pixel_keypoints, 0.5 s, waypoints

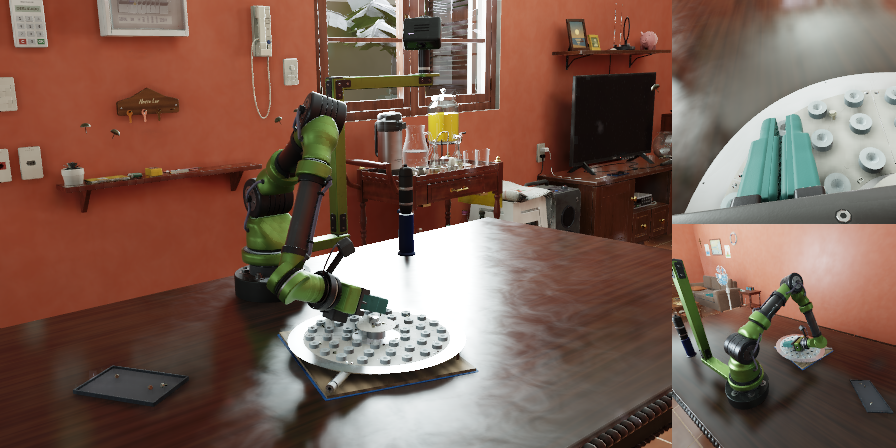R 79 151 1290, 73 24 64, 62 14 -77, 6. Camera 1228, -3 -98 -21

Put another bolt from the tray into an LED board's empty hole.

R496602502538617500545621504
